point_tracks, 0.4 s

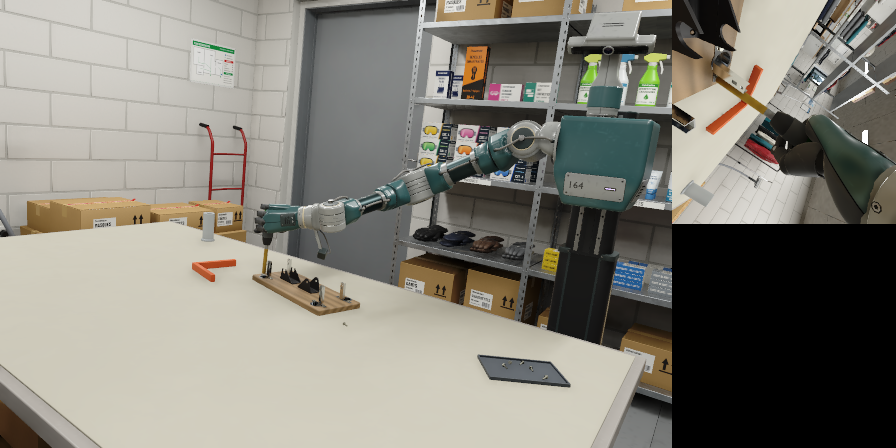R -218 -5 1446, -67 -7 74, -74 13 -66, 0, tips 35 64 102, 20 39 66, 5 38 66, -10 35 60, -23 34 57. Base. Camera 420, 9 -98 -18
0: (283.2, 224.4, 1.358)
1: (260.6, 220.9, 1.453)
2: (254.6, 221.8, 1.440)
3: (0.035, 0.064, 0.102)
4: (0.020, 0.039, 0.066)
5: (0.005, 0.038, 0.066)
6: (-0.010, 0.035, 0.060)
7: (-0.023, 0.034, 0.057)
base: (0.000, 0.000, 0.000)

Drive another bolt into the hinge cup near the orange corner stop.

0: (283.1, 226.6, 1.359)
1: (260.5, 222.6, 1.454)
2: (254.6, 223.6, 1.441)
3: (0.034, 0.065, 0.102)
4: (0.020, 0.048, 0.057)
5: (0.005, 0.045, 0.059)
6: (-0.011, 0.045, 0.056)
7: (-0.022, 0.041, 0.050)
